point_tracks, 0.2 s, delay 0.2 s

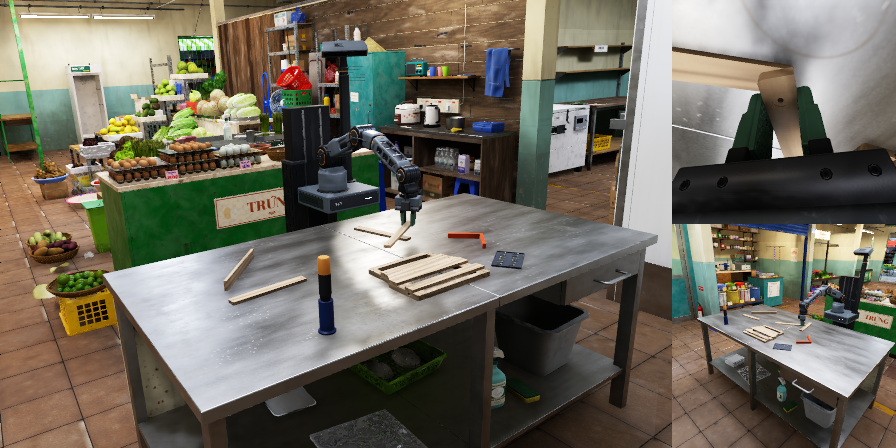R 281 -8 2074, 4 96 28, 92 8 -38, 25. Base. Camera 1415, -4 -96 -28
0: (407.3, 190.9, 2.040)
1: (401.7, 220.6, 2.083)
2: (413.0, 221.4, 2.066)
base: (0.000, 0.000, 0.000)

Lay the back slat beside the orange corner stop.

0: (416.5, 190.8, 2.056)
1: (413.8, 220.9, 2.088)
2: (418.8, 220.6, 2.089)
